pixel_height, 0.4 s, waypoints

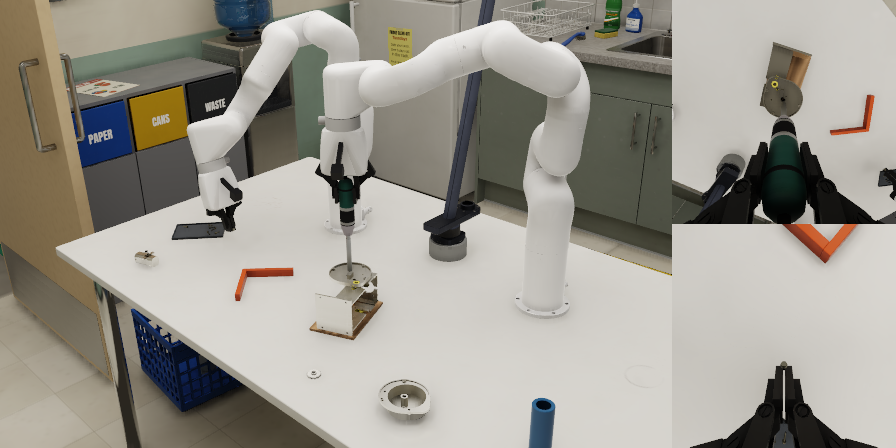R -333 869 1911, 20 96 -17, -78 5 -62, 2. L -8 657 1583, 0 100 0, -99 0 17, 33. Camera 953, -2 42 91, 100 5 0

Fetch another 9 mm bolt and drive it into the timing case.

R247228099476498479498 L346193291500500501467
